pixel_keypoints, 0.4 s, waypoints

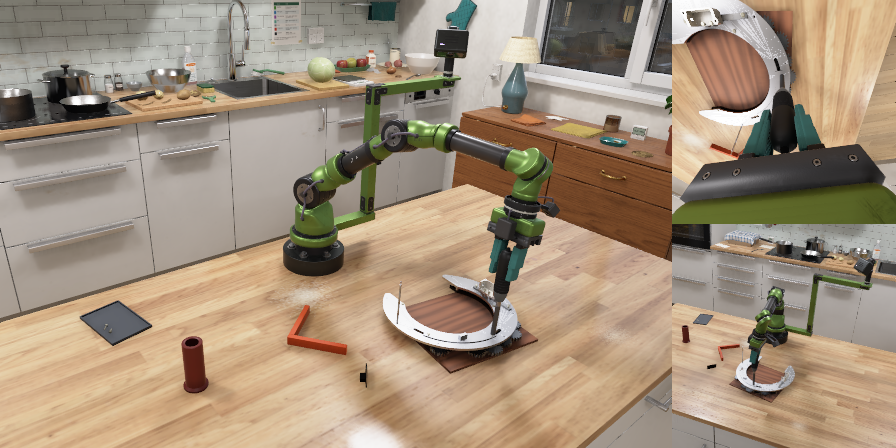R 342 95 1123, -15 93 32, 61 35 -71, 31. Camera 747, 3 -91 -42

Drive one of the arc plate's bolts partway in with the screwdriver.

R680489501661568492669574511
